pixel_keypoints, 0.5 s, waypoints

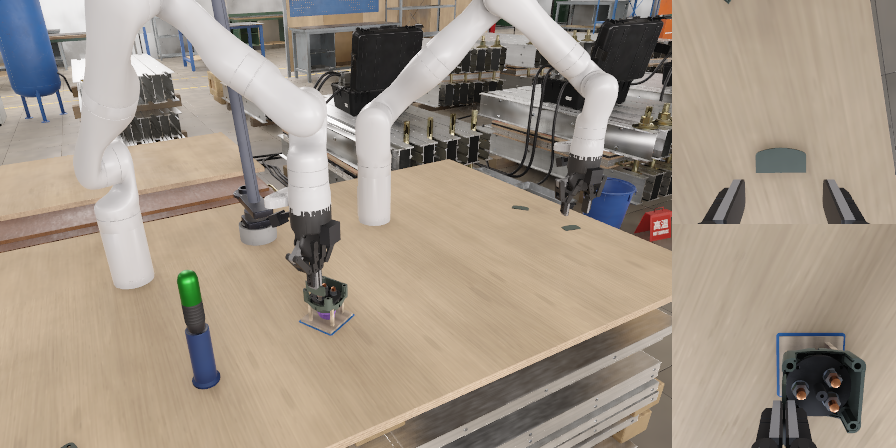R -41 97 935, 4 91 42, 59 -36 72, 2. L 635 -47 1308, 4 90 43, 98 -13 18, 54. Camera 605, -3 -90 -43

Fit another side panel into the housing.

R474493503475582505480576501 L745408500
